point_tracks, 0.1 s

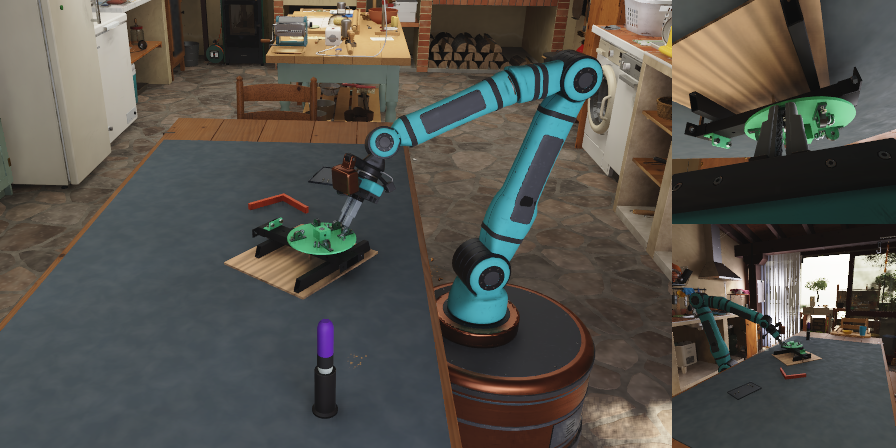R 23 -9 1763, -43 90 2, 66 33 -67, 6. Base. Camera 846, 1 -90 -43
0: (363.9, 178.1, 1.762)
1: (340.5, 218.0, 1.772)
2: (347.2, 221.3, 1.755)
base: (0.000, 0.000, 0.000)

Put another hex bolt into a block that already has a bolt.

0: (363.9, 178.1, 1.762)
1: (341.3, 218.3, 1.771)
2: (346.5, 220.9, 1.757)
